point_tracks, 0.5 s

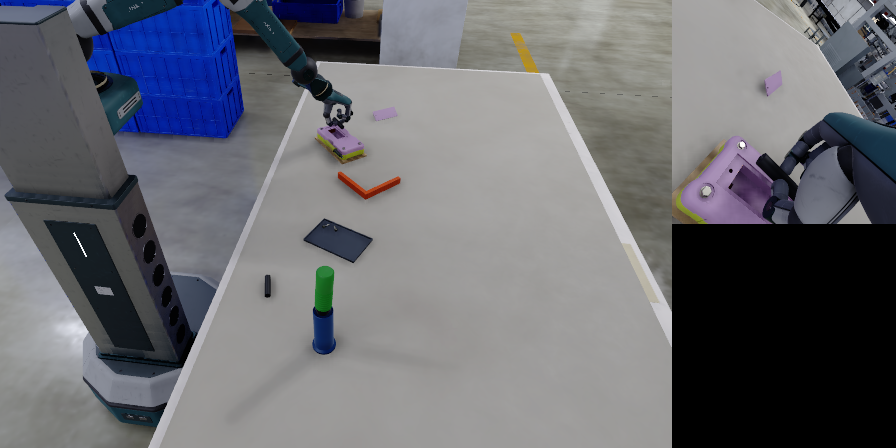R 11 -314 1455, 4 78 62, 88 -31 35, 2, tips 18 34 106, 19 57 108, 6 45 63. Base. Camera 1551, 0 -75 -66
0: (337.2, 88.9, 1.381)
1: (335.4, 125.9, 1.452)
2: (341.4, 124.3, 1.459)
3: (0.018, 0.034, 0.106)
4: (0.019, 0.057, 0.108)
5: (0.006, 0.045, 0.063)
base: (0.000, 0.000, 0.000)

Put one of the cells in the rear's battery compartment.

0: (336.5, 95.2, 1.394)
1: (335.8, 131.9, 1.463)
2: (341.2, 130.2, 1.470)
3: (0.019, 0.039, 0.103)
4: (0.020, 0.051, 0.105)
5: (0.006, 0.044, 0.063)
